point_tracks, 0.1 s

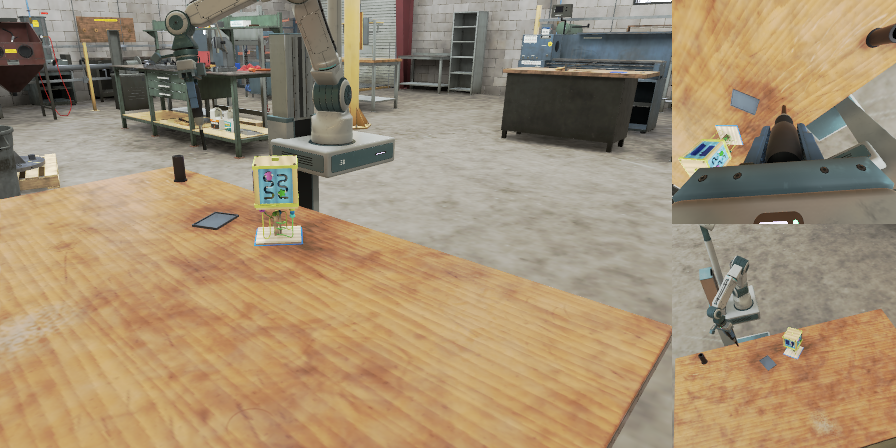R -415 -354 1457, 14 97 21, -10 -20 97, 37. Base. Camera 1231, 0 -94 -35
0: (186.6, 61.3, 1.432)
1: (193.1, 103.0, 1.429)
2: (196.6, 103.7, 1.485)
base: (0.000, 0.000, 0.000)

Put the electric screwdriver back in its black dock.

0: (183.6, 63.9, 1.477)
1: (189.5, 104.8, 1.483)
2: (192.3, 104.8, 1.528)
